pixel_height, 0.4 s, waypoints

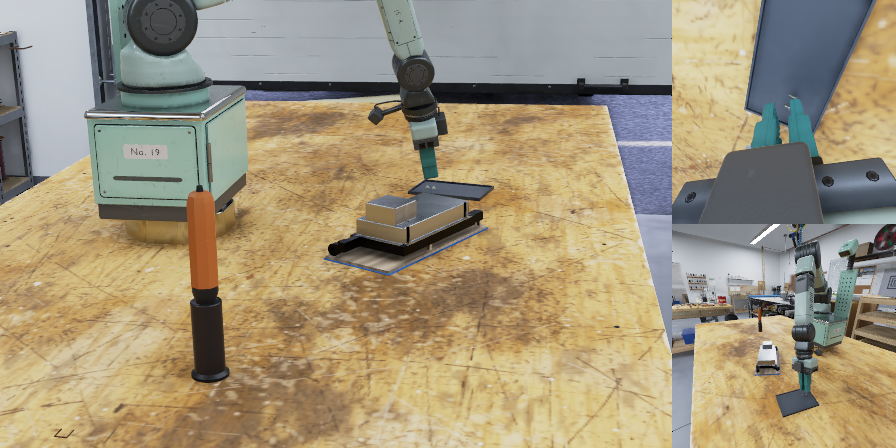R 175 525 2029, 17 95 25, 3 25 -97, 14. Camera 570, -1 30 95, 100 2 0

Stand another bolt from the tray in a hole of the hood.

R429163056510465477500
